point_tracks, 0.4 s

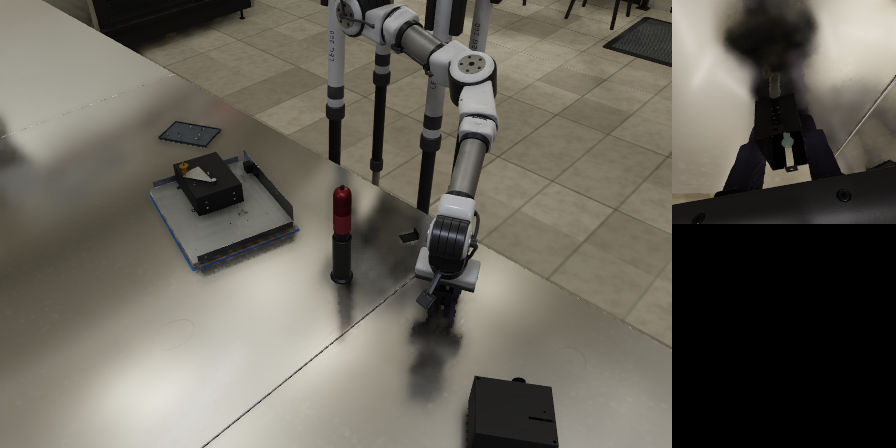R 221 131 1145, 15 48 86, -93 -23 28, 31. Base. Camera 856, 0 -77 -64
0: (446.9, 263.3, 1.042)
1: (458.2, 291.8, 1.138)
2: (432.9, 285.2, 1.153)
base: (0.000, 0.000, 0.000)

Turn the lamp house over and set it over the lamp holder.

0: (447.7, 258.3, 1.034)
1: (456.5, 286.9, 1.132)
2: (436.0, 281.5, 1.143)
